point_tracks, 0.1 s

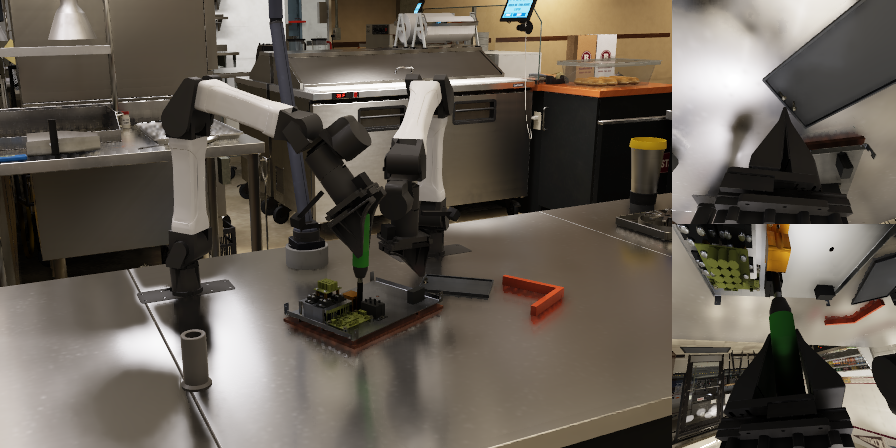R 45 47 1366, 58 82 -3, 40 -25 88, 30. L 185 102 1580, 1 96 26, 40 24 -88, 0. Camera 1307, -2 -96 -26
0: (322.1, 195.6, 1.370)
1: (354.1, 252.1, 1.344)
2: (364.1, 244.5, 1.388)
10: (422.2, 216.4, 1.549)
11: (423.1, 271.7, 1.571)
12: (418.4, 269.0, 1.589)

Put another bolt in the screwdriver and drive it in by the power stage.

0: (321.4, 194.4, 1.370)
1: (354.8, 249.8, 1.348)
2: (362.7, 243.8, 1.384)
